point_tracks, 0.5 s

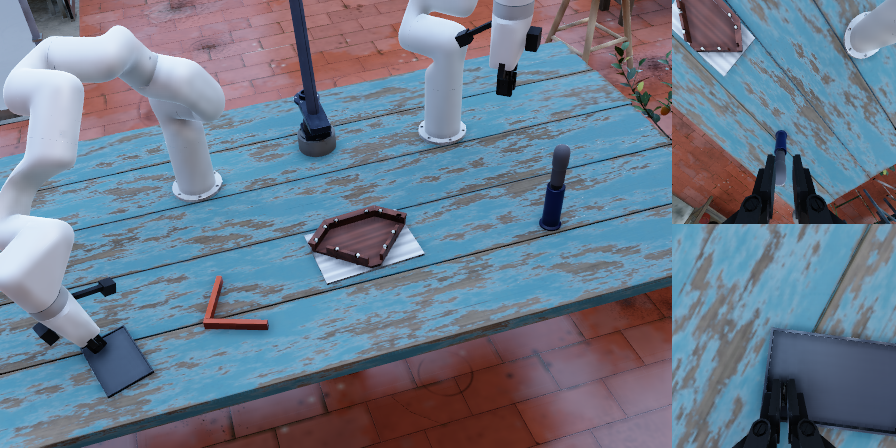R -483 231 1420, 26 59 77, 68 45 -58, 6. L 345 -289 1447, 8 74 66, 43 -63 65, 17. Camera 1113, -7 -74 -67
0: (57.8, 309.8, 1.327)
1: (88.4, 336.0, 1.427)
2: (94.8, 343.2, 1.412)
10: (510.6, 25.2, 1.367)
11: (508.1, 75.7, 1.459)
12: (503.1, 84.9, 1.434)

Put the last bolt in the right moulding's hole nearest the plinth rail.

0: (57.0, 307.0, 1.323)
1: (88.8, 334.3, 1.420)
2: (93.6, 340.1, 1.408)
10: (510.7, 25.3, 1.367)
11: (508.1, 75.8, 1.459)
12: (503.1, 84.9, 1.434)
